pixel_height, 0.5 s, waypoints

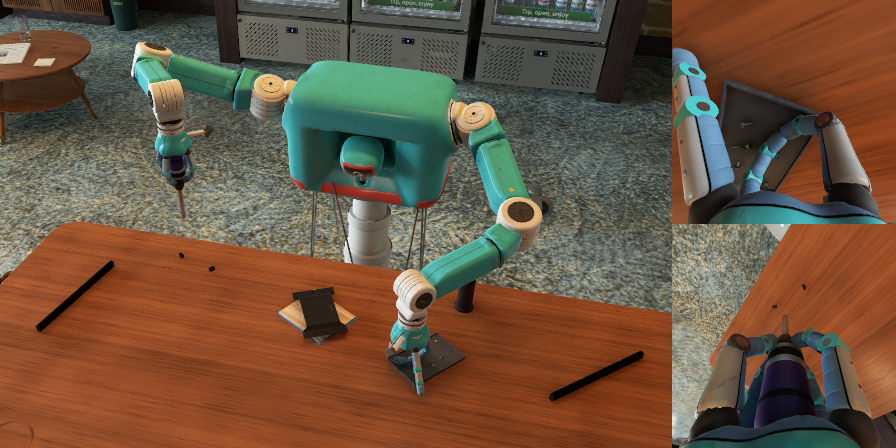R -379 888 1435, 0 100 1, -34 1 -94, 27, tips 0 -19 123, 20 0 122, 0 22 122, -20 0 122. L 171 1154 1077, 0 100 0, -98 0 -21, 0, tips 0 6 111, 96 0 109, 0 -6 111, -97 0 108. Base. Camera 1156, 0 58 81, 100 -1 0

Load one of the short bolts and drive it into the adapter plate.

R177175269500500500485t500525484i462507471m499458465r540506465 L407360008500500500500t500499498i494500504m500504498r507500506 B500500500
